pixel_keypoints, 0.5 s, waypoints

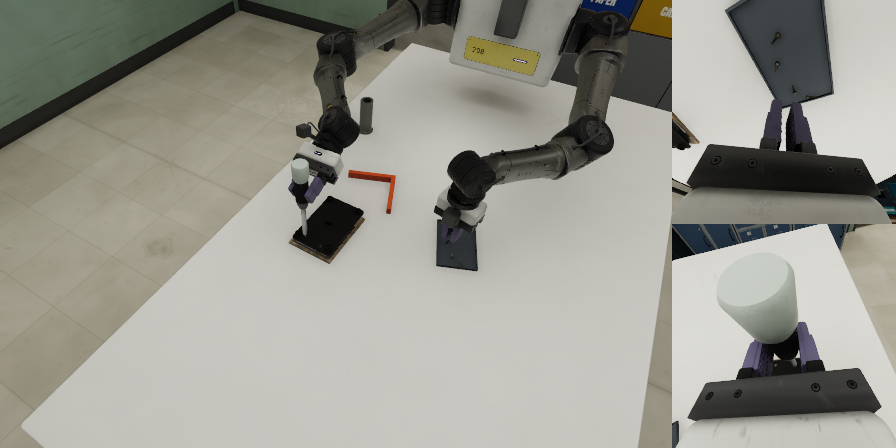R -73 -70 989, -46 86 -21, -86 -38 34, 31. L 268 19 1040, -3 69 72, 75 49 -44, 10. Base. Camera 865, 0 -67 -74

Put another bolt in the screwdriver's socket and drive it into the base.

R491384499470453504461448494 L630454499621519495613502506 B500500500
